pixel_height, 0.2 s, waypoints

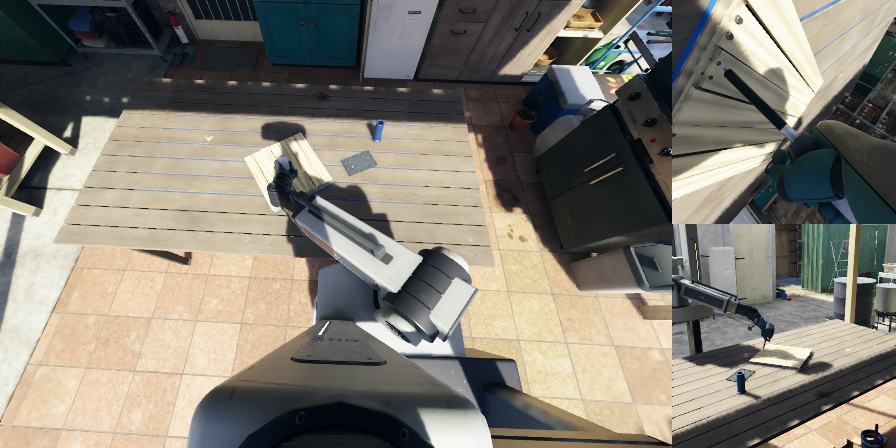R -158 759 550, 57 31 76, -81 37 45, 0, tips 35 65 102, 18 32 74, 5 29 74, -8 26 69, -20 27 70. Base. Camera 884, 0 93 36, 100 0 0

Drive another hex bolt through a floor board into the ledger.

R295166134513500501500t499502499i500500499m500500500r499502483l502500480 B500500500
